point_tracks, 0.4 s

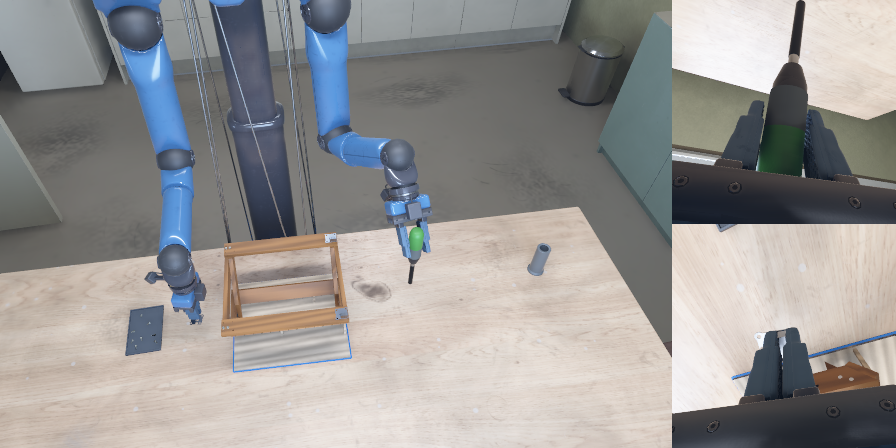R -378 237 1397, 1 68 73, 4 -73 68, 7. L 187 59 1220, 21 97 15, 95 -24 19, 38. Base. Camera 2051, -3 -67 -74
0: (183.5, 285.2, 1.309)
1: (192.5, 316.1, 1.388)
2: (194.7, 307.5, 1.406)
10: (405.2, 198.4, 1.203)
11: (426.5, 245.4, 1.226)
12: (403.6, 251.5, 1.215)
base: (0.000, 0.000, 0.000)

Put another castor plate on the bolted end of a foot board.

0: (186.1, 279.6, 1.229)
1: (192.0, 311.6, 1.310)
2: (197.6, 306.1, 1.322)
10: (405.1, 198.1, 1.202)
11: (424.6, 245.6, 1.224)
12: (405.4, 250.7, 1.215)
